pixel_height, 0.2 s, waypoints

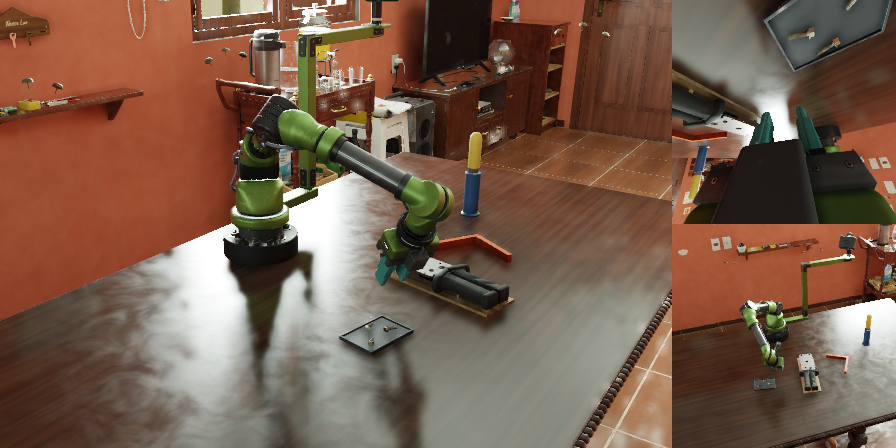R 110 574 1235, -23 84 50, -90 2 -44, 34. Camera 658, 0 36 93, 100 -1 0

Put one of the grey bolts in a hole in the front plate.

R390275082504518501500
